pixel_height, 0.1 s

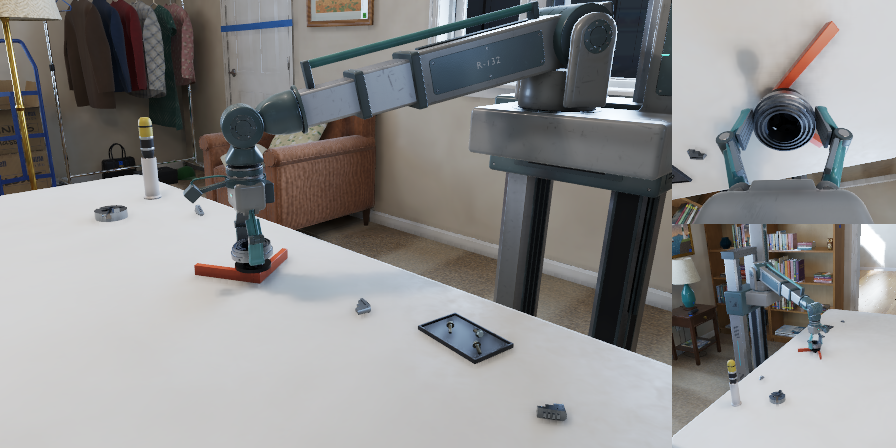R -155 357 929, 2 100 -1, -40 2 92, 75. Base. Camera 405, 0 31 95, 100 0 0

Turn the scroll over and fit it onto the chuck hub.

R249254043497500507489
